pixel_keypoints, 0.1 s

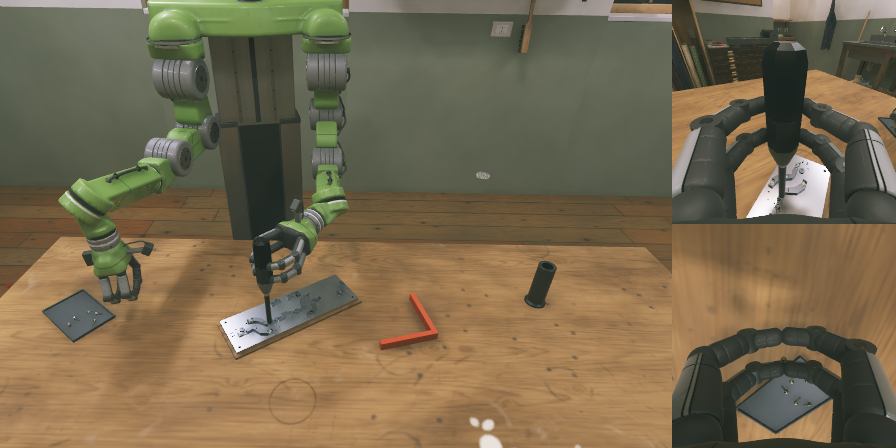R -478 165 968, 5 83 56, 18 54 -82, 0, tips 18 -8 130, 18 5 130, -18 6 130, -18 -7 130. L -145 89 850, -52 55 -65, -85 -30 43, 27, tips 18 21 146, 18 -22 146, -18 -22 145, -18 21 146. Base. Camera 717, 1 -84 -55

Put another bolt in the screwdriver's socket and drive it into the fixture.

R283546498303601500298613493t500501500i500497499m500496498r500503498 L462517503422563500434571508t500471487i501544474m501542475r501458476
